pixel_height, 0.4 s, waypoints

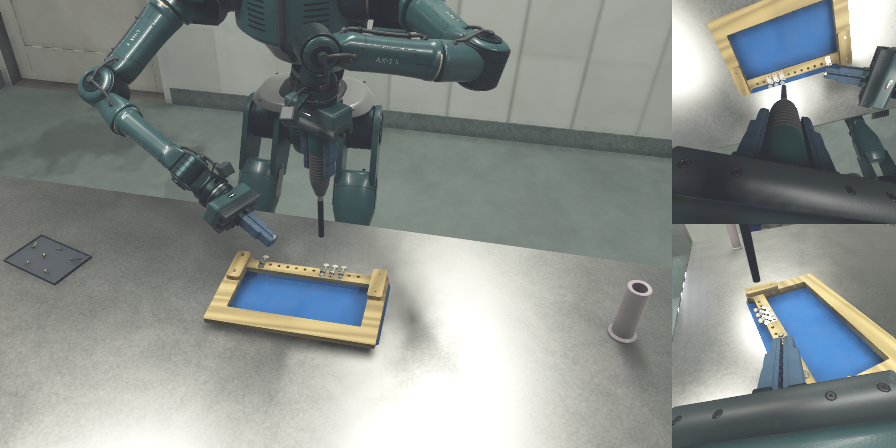R -131 756 947, 76 41 -50, -49 -14 -86, 2. L -30 572 918, 0 100 1, -74 0 67, 35. Base. Camera 832, 0 61 80, 100 0 0

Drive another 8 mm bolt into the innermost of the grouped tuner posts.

R309241081504506478498 L318164260500462500465 B500500500
